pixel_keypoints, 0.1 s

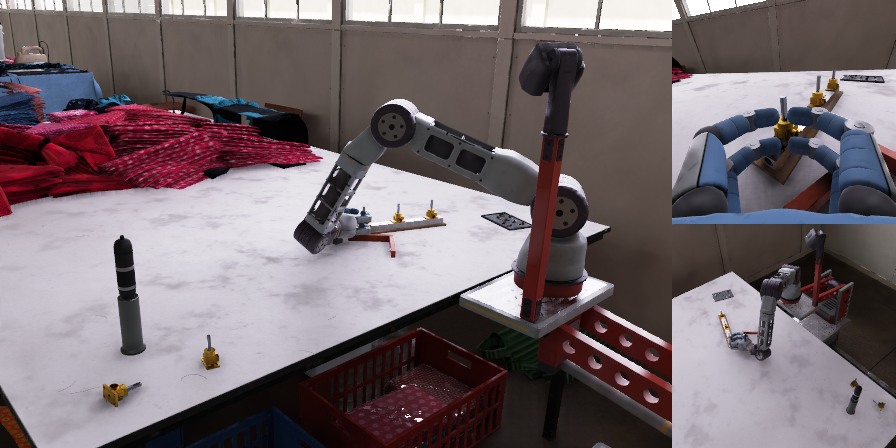R 74 -18 1840, 55 -20 81, 83 23 -51, 7, tips 18 -12 130, 18 11 131, -18 11 130, -18 -11 130. Base. Camera 635, 2 -94 -33

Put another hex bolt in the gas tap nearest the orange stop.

R502497498519483500528487497t500500500i500500500m500500500r500500500 B500500500
